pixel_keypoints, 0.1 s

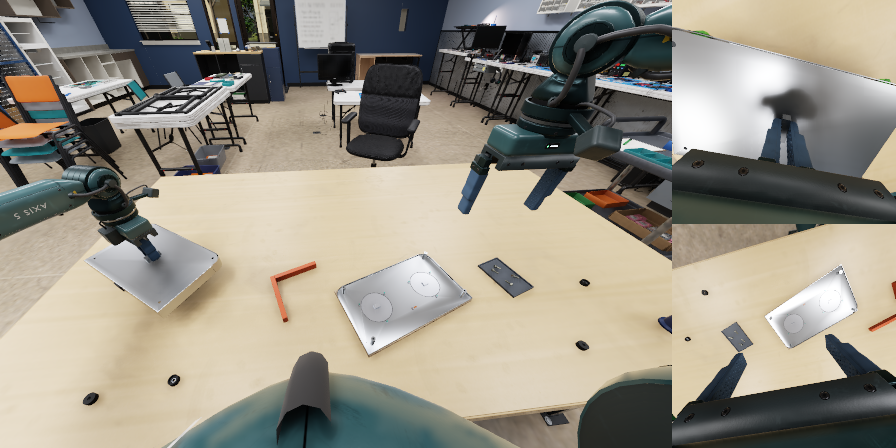R 273 -34 373, 0 76 65, -100 6 -7, 110. L -469 77 569, 0 76 65, 89 30 -35, 10. Base. Head -5 41. Camera 532, 0 -76 -66

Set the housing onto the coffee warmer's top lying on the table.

R705357499 L278476467312535475308531469 B500500500
